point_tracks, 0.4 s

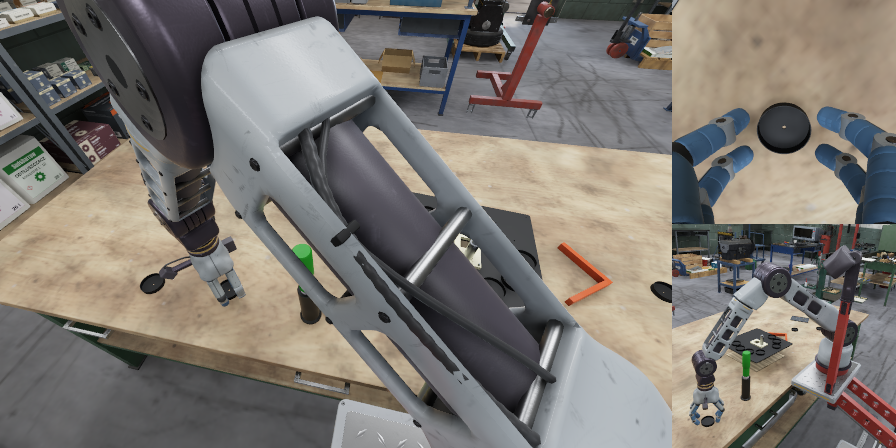R -256 142 664, 0 67 74, -59 -60 54, 56, tips 19 -36 146, 18 36 146, -18 36 146, -18 -37 146. Base. Head 12 48. Camera 614, 0 -67 -74
0: (208.0, 253.5, 0.574)
1: (231.6, 296.0, 0.643)
2: (219.0, 272.5, 0.684)
3: (0.019, -0.036, 0.146)
4: (0.018, 0.036, 0.146)
5: (-0.018, 0.036, 0.146)
6: (-0.018, -0.037, 0.146)
base: (0.000, 0.000, 0.000)
head: (0.206, 0.838)

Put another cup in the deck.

0: (209.9, 256.1, 0.581)
1: (233.0, 297.9, 0.650)
2: (220.4, 274.3, 0.691)
6: (-0.018, -0.036, 0.146)
